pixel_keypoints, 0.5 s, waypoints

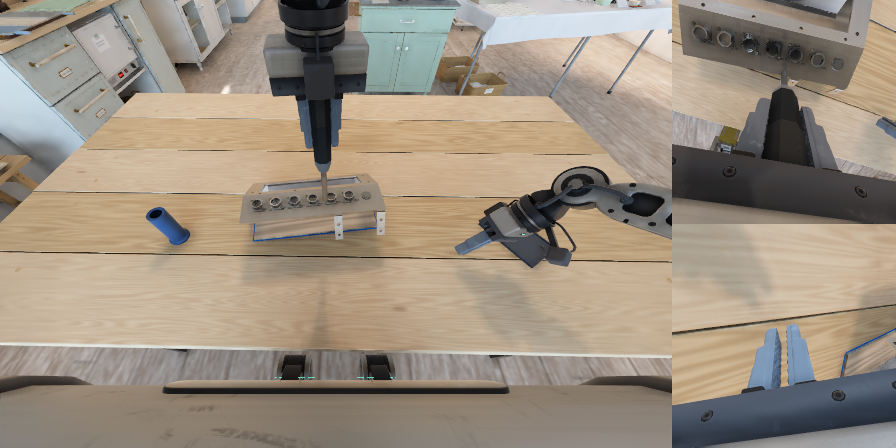R 282 54 502, -52 53 67, -81 -5 -58, 8. L -22 -131 346, 0 58 82, 99 -9 6, 28. Base. Head 0 55. Camera 491, 0 -57 -82

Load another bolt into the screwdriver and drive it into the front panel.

R694471497646526502634516526 L467239573482372551469373556 B500500500
